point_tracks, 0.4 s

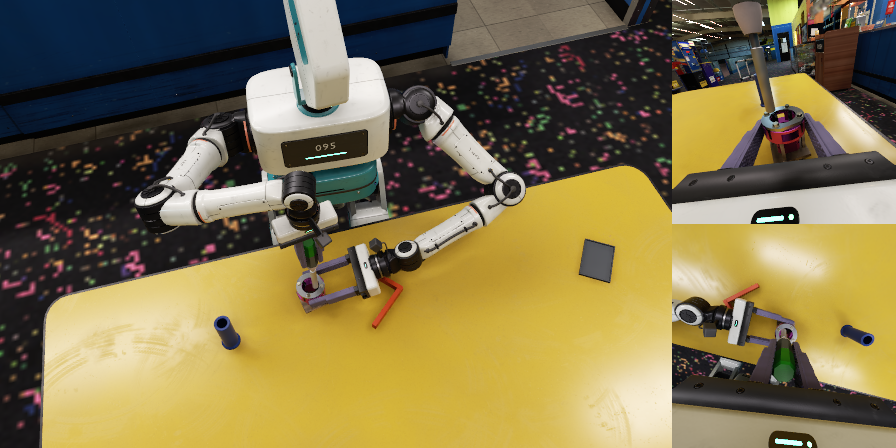R -57 78 1319, 5 54 84, -93 34 -17, 28. L -63 164 1476, -94 33 11, -22 -81 54, 72. Base. Camera 1379, -5 -54 -84
0: (305.2, 229.0, 1.218)
1: (319.8, 253.8, 1.323)
2: (300.1, 261.1, 1.315)
10: (354.9, 272.5, 1.463)
11: (306.7, 272.0, 1.501)
12: (313.9, 303.6, 1.451)
base: (0.000, 0.000, 0.000)

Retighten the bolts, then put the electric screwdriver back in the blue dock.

0: (296.2, 237.3, 1.216)
1: (309.6, 262.3, 1.319)
2: (294.0, 268.1, 1.313)
10: (355.0, 272.7, 1.464)
11: (307.1, 273.4, 1.500)
12: (313.9, 302.9, 1.454)
